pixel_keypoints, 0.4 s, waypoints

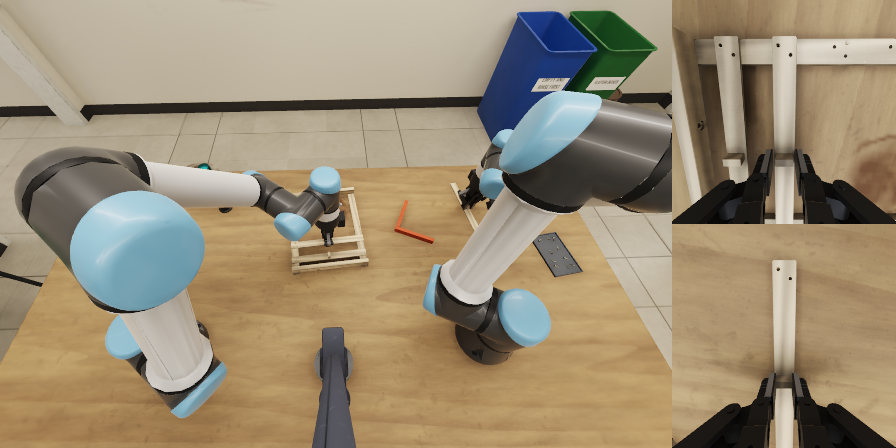R 471 -73 1013, 0 54 84, -98 15 -10, 17. L -29 44 931, -1 54 84, -13 -84 53, 24. Camera 850, 0 -53 -85

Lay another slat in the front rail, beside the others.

R646433498634467497628468499 L490487496490507499491529494
